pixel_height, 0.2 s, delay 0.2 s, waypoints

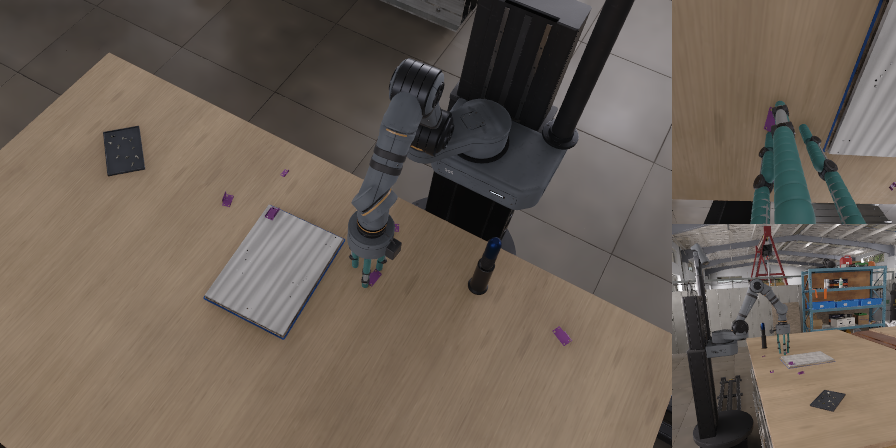R 97 1458 797, 0 100 0, -92 0 -39, 50. Base. Camera 1475, 1 84 54, 100 -2 0

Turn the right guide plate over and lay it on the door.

R366268026504500505498
